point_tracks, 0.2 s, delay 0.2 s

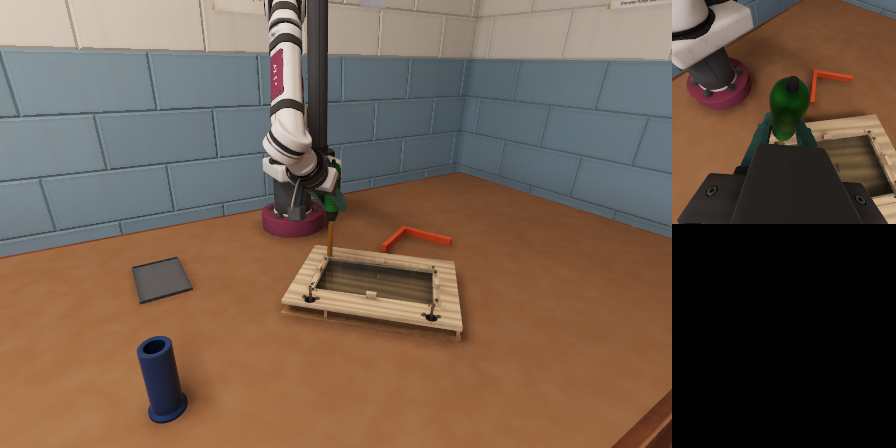R -5 -41 770, 28 34 90, 91 21 -36, 31. Camera 426, 2 -91 -40
0: (313.7, 177.4, 0.662)
1: (321.6, 200.9, 0.779)
2: (344.0, 205.7, 0.761)

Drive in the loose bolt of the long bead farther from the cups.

0: (322.3, 180.2, 0.657)
1: (333.1, 203.8, 0.770)
2: (341.9, 206.5, 0.764)
